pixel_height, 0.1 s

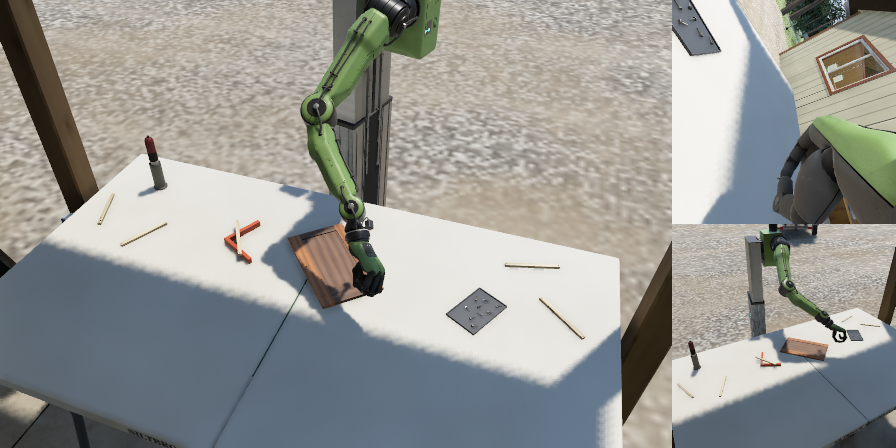R 60 1084 986, -29 85 -44, 67 -15 -73, 0, tips 17 40 106, 19 52 108, 7 44 69, -10 42 61. Base. Camera 1197, -1 65 76, 100 1 0

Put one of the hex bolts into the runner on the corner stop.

R361295113500500500500t500501499i500499499m500500500r500500500 B486500482
